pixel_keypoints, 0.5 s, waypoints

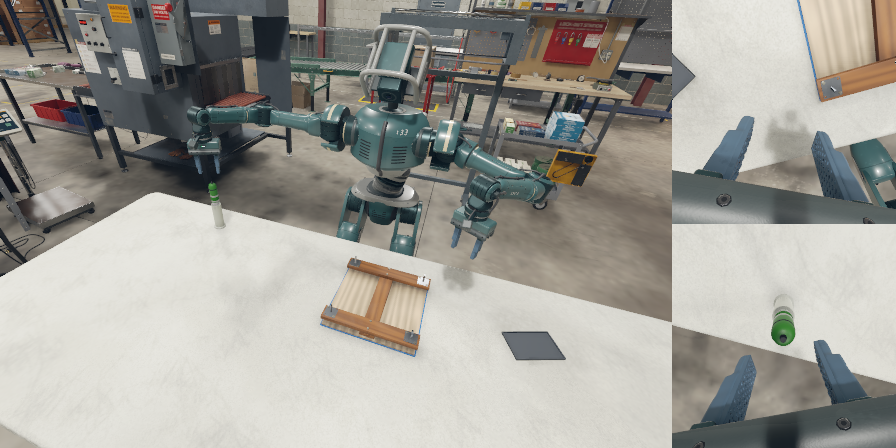R -497 -211 1278, -4 83 56, -99 6 -16, 56. L 388 76 986, -4 82 57, -64 -46 62, 56. Base. Camera 1595, 4 -82 -56

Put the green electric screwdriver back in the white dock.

done
